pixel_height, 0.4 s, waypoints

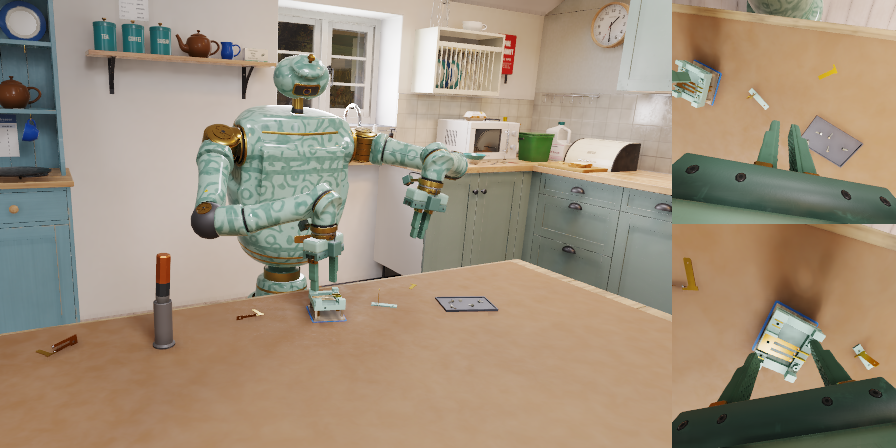R -11 463 1305, 4 100 3, 60 -4 80, 66. L 239 358 1429, -18 98 -3, 90 17 41, 13. Base. Camera 549, 1 23 97, 100 -4 0

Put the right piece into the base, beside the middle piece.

R309283083508590499500 L395234200485539517500 B500500500
